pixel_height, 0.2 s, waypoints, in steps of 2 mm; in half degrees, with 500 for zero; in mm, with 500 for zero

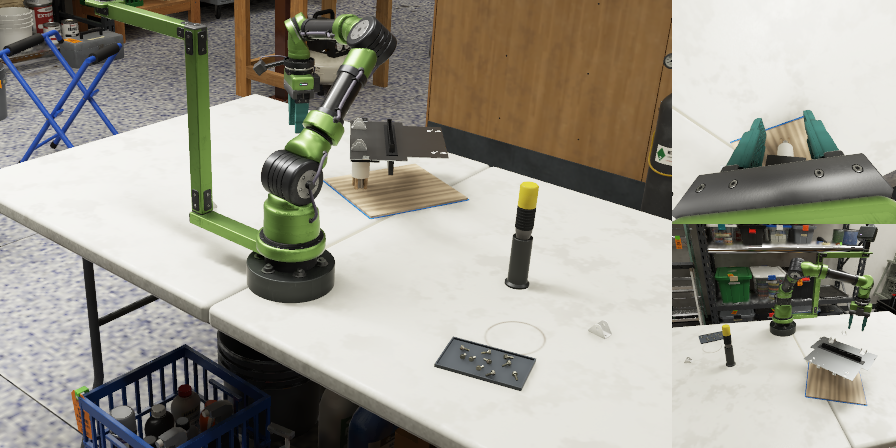R -68 692 1992, -1 100 -1, -26 0 96, 52. Camera 1618, 1 43 90, 100 -3 0

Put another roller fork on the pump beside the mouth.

R276129460500490500500
